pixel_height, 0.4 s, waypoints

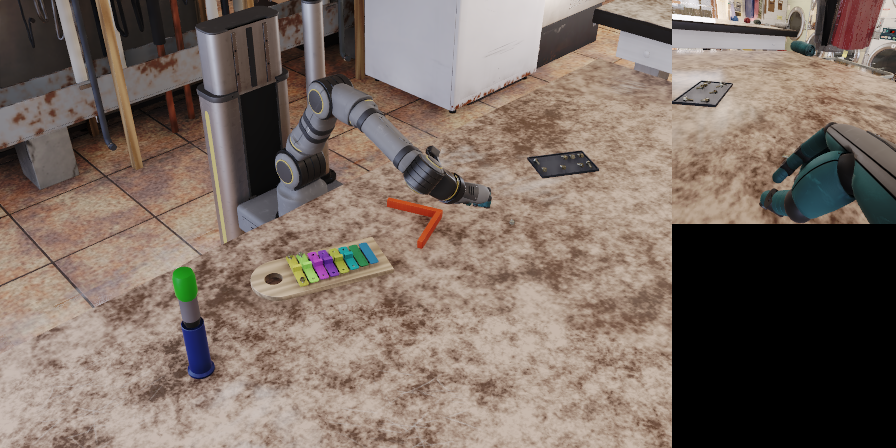R 277 912 1354, 11 79 61, 98 0 -19, 4, tips 13 27 105, 13 51 105, 5 37 62. Base. Camera 967, -2 58 82, 100 3 0

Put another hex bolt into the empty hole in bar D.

R511213053500501499501t500500500i500500500m500500500
